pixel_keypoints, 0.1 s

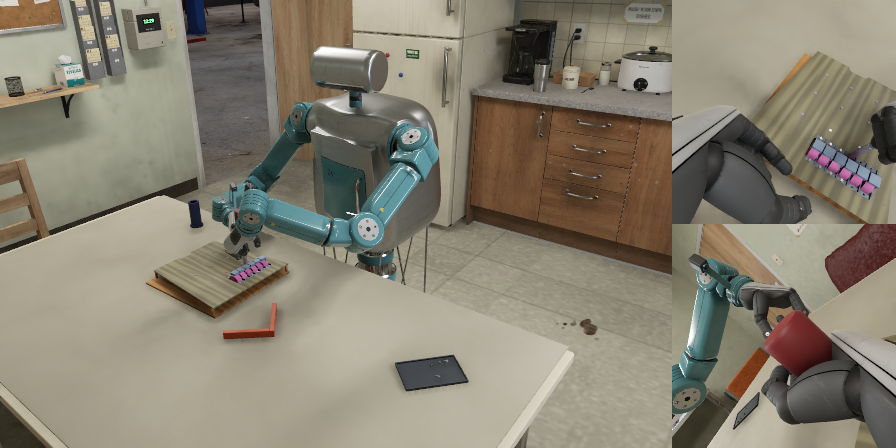R -216 15 1684, 94 14 -31, -34 47 -82, 0, tips 35 65 102, 20 39 66, 5 39 65. L -233 67 1558, 29 31 90, 84 -54 -8, 14, tips 15 -26 124, 15 -68 125, 7 -44 74. Base. Camera 899, -3 -90 -43

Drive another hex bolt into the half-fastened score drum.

R390499500428505500425509500t500501499i502509492m501507491 L394516500418531500410539500t500500500i500500500m500500500 B500500500
